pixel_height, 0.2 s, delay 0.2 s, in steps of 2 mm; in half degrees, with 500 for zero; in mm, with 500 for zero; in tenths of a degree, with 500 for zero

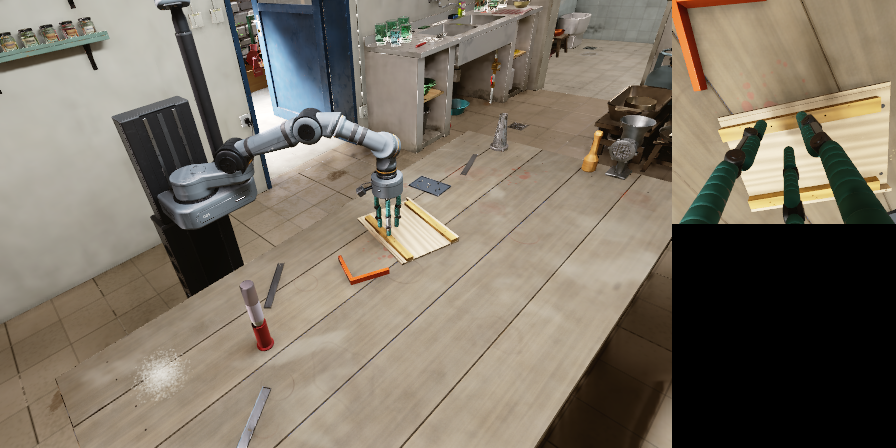R 96 821 1108, 0 100 -1, -83 1 56, 49. Base. Camera 1657, -6 58 81, 99 10 0

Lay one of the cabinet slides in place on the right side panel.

R387225418 B500464500
